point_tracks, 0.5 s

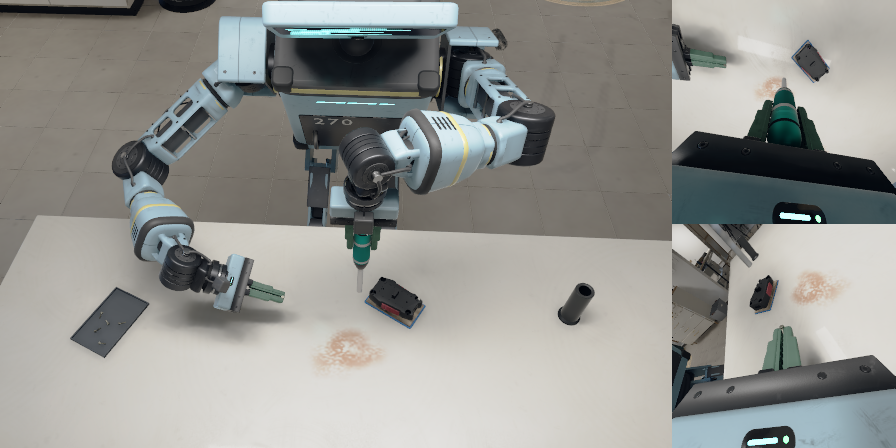R -123 152 1149, 90 31 30, -23 93 -27, 2. L 47 32 986, 0 63 78, 100 4 -4, 32. Base. Camera 1073, 0 -63 -78
0: (221.8, 279.3, 1.113)
1: (278.1, 290.4, 1.152)
2: (275.4, 300.4, 1.146)
10: (363.6, 196.3, 0.892)
11: (375.6, 241.2, 0.985)
12: (346.7, 240.0, 0.987)
base: (0.000, 0.000, 0.000)

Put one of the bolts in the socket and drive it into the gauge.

0: (274.3, 290.5, 1.134)
1: (331.9, 292.4, 1.145)
2: (331.3, 300.9, 1.134)
10: (363.5, 195.5, 0.891)
11: (366.7, 240.2, 0.984)
12: (355.5, 239.7, 0.985)
